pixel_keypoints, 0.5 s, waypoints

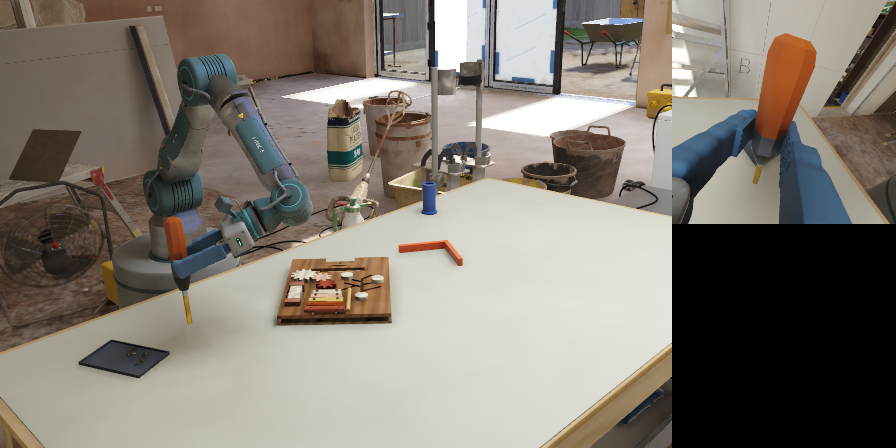R -306 72 1402, -89 46 -8, -25 -32 91, 33. Base. Camera 713, -5 -94 -34

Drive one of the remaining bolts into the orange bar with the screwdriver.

R347552467290598482292586474
